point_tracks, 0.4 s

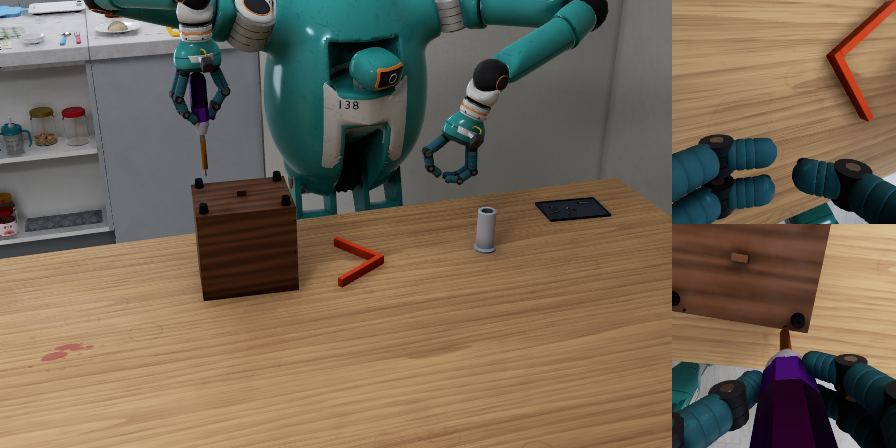R -260 -214 1679, 0 89 45, -91 19 -37, 21, tips 0 -18 145, 12 19 146, -12 20 146. L 221 -95 1826, -39 86 33, -91 -30 -29, 8, tips 0 13 129, 12 -12 131, -12 -12 131. Base. Camera 1650, -1 -89 -45
0: (196.2, 51.5, 1.625)
1: (210.8, 110.9, 1.687)
2: (190.4, 113.9, 1.671)
3: (0.000, -0.018, 0.145)
4: (0.012, 0.019, 0.146)
5: (-0.012, 0.020, 0.146)
10: (465.1, 126.5, 1.787)
11: (434.0, 175.5, 1.822)
12: (445.8, 179.8, 1.830)
13: (0.000, 0.013, 0.129)
14: (0.012, -0.012, 0.131)
15: (-0.012, -0.012, 0.131)
base: (0.000, 0.000, 0.000)

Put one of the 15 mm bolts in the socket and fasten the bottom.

0: (196.3, 50.9, 1.625)
1: (207.2, 110.9, 1.684)
2: (194.3, 112.8, 1.674)
3: (0.000, 0.008, 0.132)
4: (0.012, -0.002, 0.138)
5: (-0.012, -0.004, 0.136)
10: (496.7, 131.0, 1.829)
11: (472.1, 181.4, 1.869)
12: (483.0, 183.0, 1.881)
13: (0.000, 0.013, 0.130)
